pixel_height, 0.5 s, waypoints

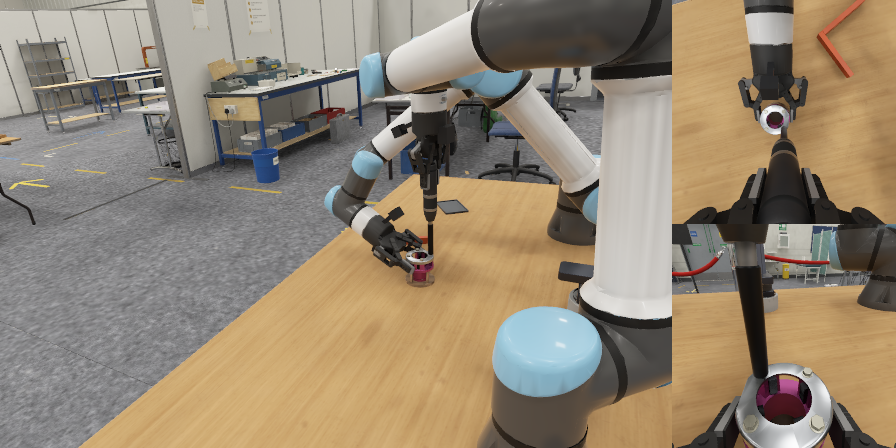R 156 536 1011, 67 41 -62, -68 0 -74, 68. L 188 320 1006, 1 100 0, 69 -1 72, 31. Camera 586, -3 38 92, 100 8 0

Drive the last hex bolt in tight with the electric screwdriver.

R415260051500500500490 L429177264500501500470
